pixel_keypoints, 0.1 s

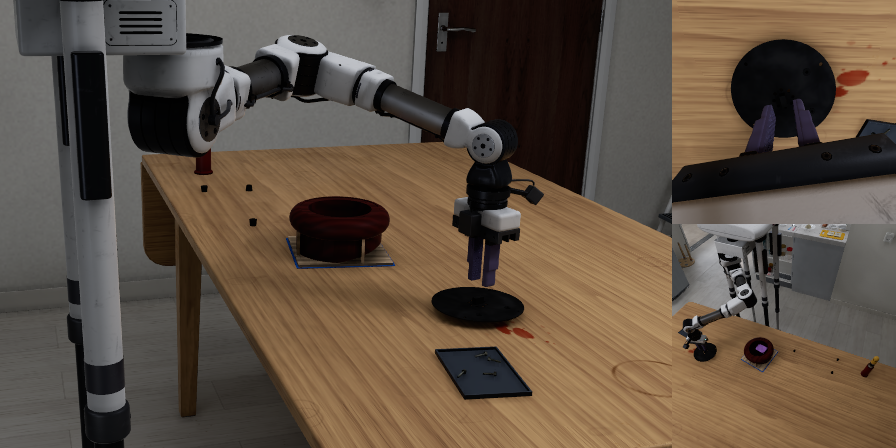R 239 85 1540, -3 96 29, 54 26 -80, 24. Base. Camera 1347, 3 -96 -29

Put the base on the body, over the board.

R648476501 B500500500
